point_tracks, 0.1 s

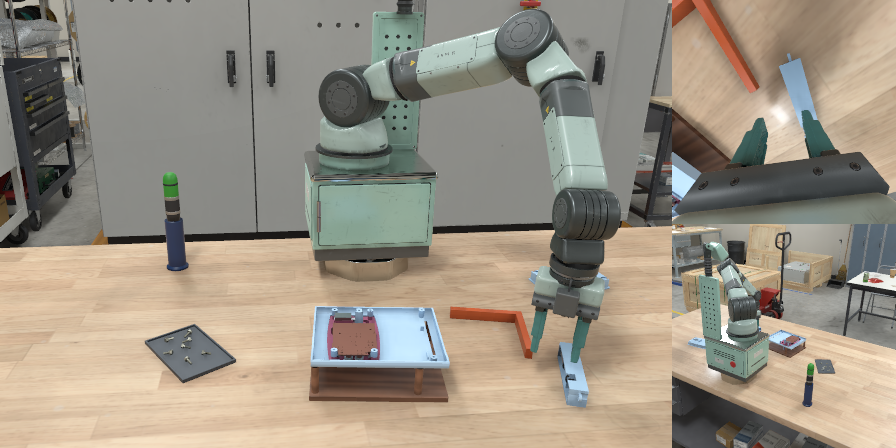R 345 193 963, -6 93 37, 92 20 -34, 49. Camera 573, 1 -94 -35
0: (569.9, 277.6, 0.918)
1: (531.9, 340.1, 0.974)
2: (577.7, 351.8, 0.951)

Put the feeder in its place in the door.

0: (568.6, 276.4, 0.920)
1: (532.2, 341.6, 0.971)
2: (581.1, 349.4, 0.953)
